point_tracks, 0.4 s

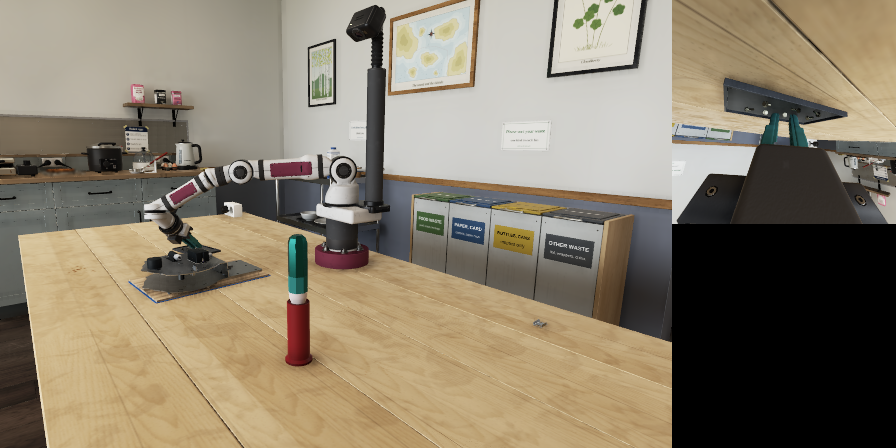R -487 75 1475, 21 46 86, -96 -6 26, 14. Camera 377, 1 -98 -19
0: (176.3, 229.1, 1.372)
1: (198.9, 244.9, 1.471)
2: (190.2, 244.2, 1.480)

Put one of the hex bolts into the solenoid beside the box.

0: (176.4, 229.4, 1.372)
1: (198.4, 245.2, 1.472)
2: (190.9, 244.5, 1.480)
